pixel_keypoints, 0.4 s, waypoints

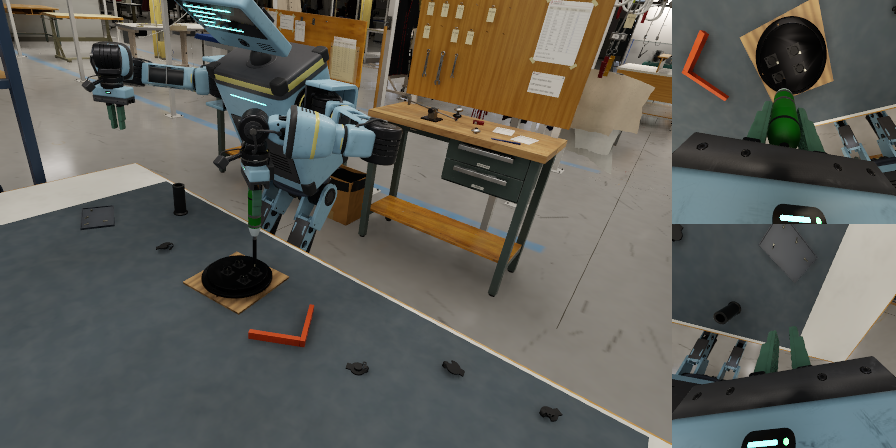R -703 -320 1357, -9 88 47, -99 -14 9, 16. L -206 -42 1063, -9 88 47, -37 -47 80, 33. Base. Camera 1466, 10 -88 -47

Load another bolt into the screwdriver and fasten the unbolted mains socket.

R277294500 L418409503418473490420479515
